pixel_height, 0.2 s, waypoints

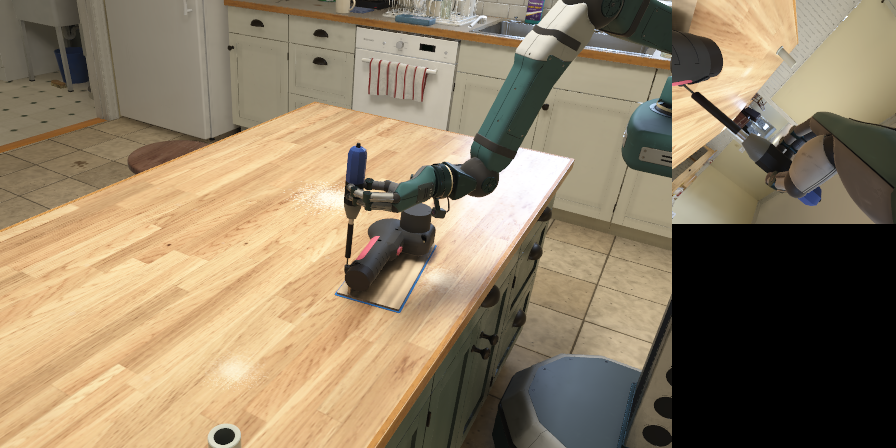R 56 438 952, -96 -1 28, -28 -2 -96, 26, tips 15 24 124, 23 66 125, 6 66 125. Base. Camera 653, 2 47 88, 100 -4 0

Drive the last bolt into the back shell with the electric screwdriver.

R356189212500500500485t502528491i498485495m500486494
